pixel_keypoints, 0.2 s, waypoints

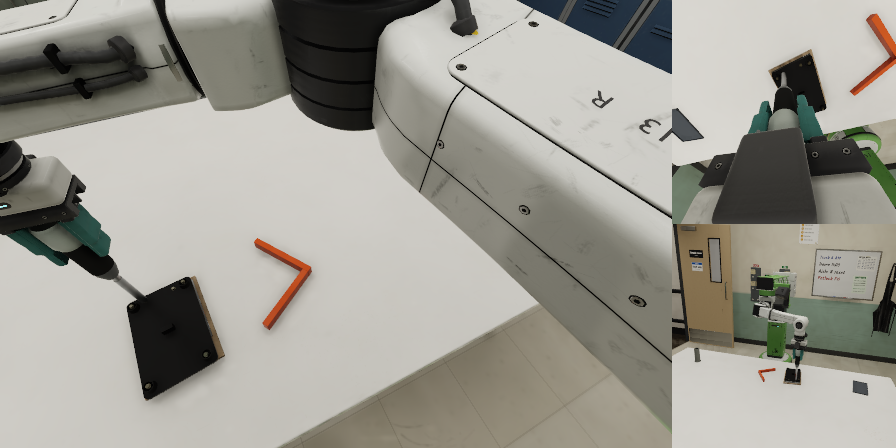R -331 30 384, 0 61 79, 95 -24 19, 37. Base. Head -25 52. Camera 514, 0 -62 -79

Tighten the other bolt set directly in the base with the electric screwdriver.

R163434505238537512254531494 B500500500 E504503
